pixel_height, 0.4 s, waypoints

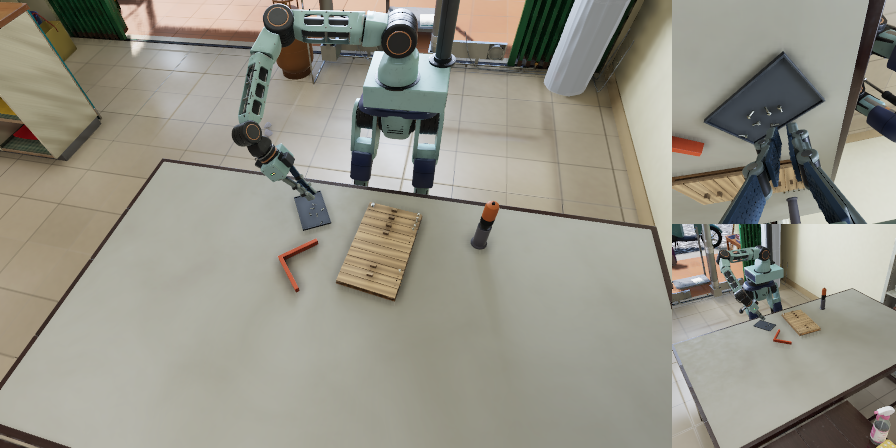R -163 959 856, 54 84 -11, 19 0 98, 11. Base. Camera 1025, -6 80 60, 100 8 0

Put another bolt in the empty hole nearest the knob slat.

R306199026491500454500
